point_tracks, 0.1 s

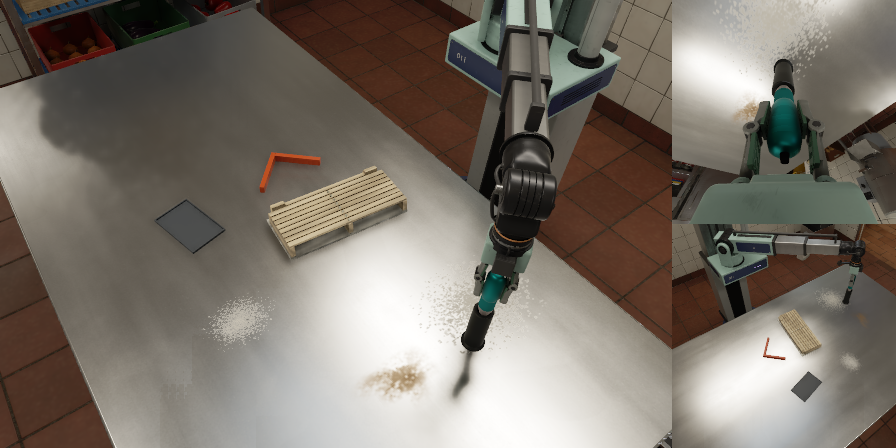R 277 117 978, -2 71 71, 94 26 -23, 34. Base. Camera 987, 0 -66 -75
0: (507.9, 242.6, 0.893)
1: (476.2, 284.4, 0.984)
2: (506.6, 293.1, 0.971)
base: (0.000, 0.000, 0.000)

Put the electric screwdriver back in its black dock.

0: (506.8, 243.8, 0.896)
1: (478.7, 286.0, 0.986)
2: (503.6, 292.9, 0.976)
